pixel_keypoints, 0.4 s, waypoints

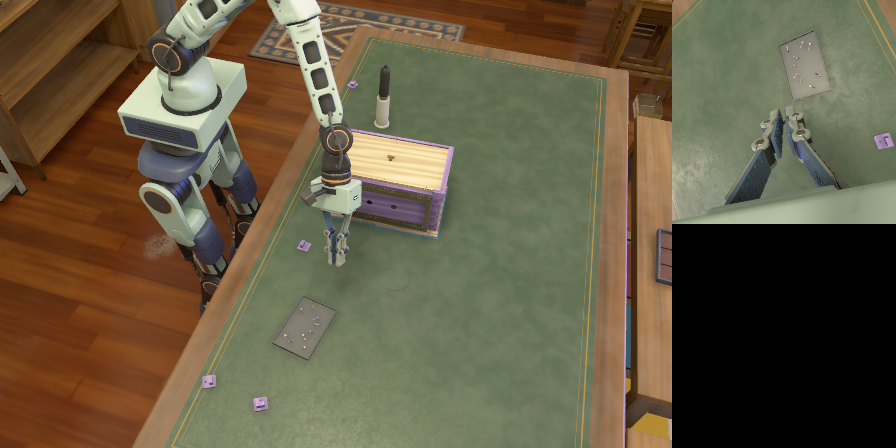R 1 73 1330, 1 91 42, -86 -21 46, 6. Base. Camera 2000, -1 -64 -77

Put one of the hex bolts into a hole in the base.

R544398565549474531541474526 B500500500
